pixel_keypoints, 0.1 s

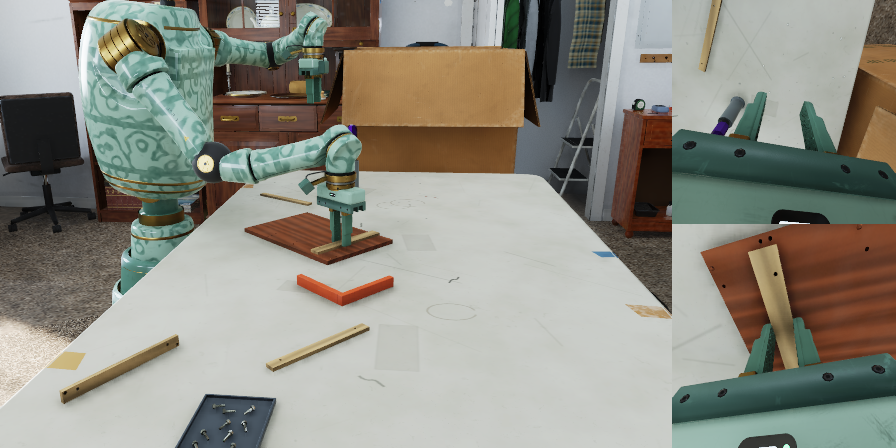R 12 33 1335, 2 95 30, -67 -21 71, 23. L -68 -388 1843, 1 96 29, 38 -28 88, 41. Base. Camera 458, -1 -95 -30

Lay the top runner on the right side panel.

R505444500513526497496517504 L476252500481311500473314500
